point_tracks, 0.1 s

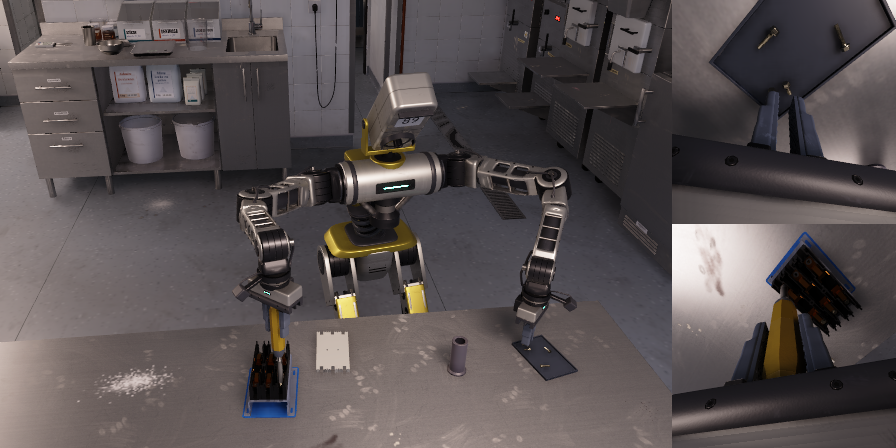R -127 225 1365, 0 88 48, -82 -28 50, 30. L 498 297 1644, -1 87 48, -58 39 -71, 12. Base. Camera 1864, 0 -87 -49
0: (273.5, 280.9, 1.307)
1: (285.0, 331.3, 1.353)
2: (267.2, 323.0, 1.378)
10: (533.7, 299.4, 1.586)
11: (524.2, 340.3, 1.632)
12: (528.7, 333.8, 1.655)
base: (0.000, 0.000, 0.000)

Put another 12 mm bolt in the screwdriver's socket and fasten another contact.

0: (273.3, 279.7, 1.306)
1: (279.5, 327.4, 1.359)
2: (272.3, 324.1, 1.369)
10: (533.8, 299.4, 1.585)
11: (524.2, 340.3, 1.632)
12: (528.7, 333.8, 1.655)
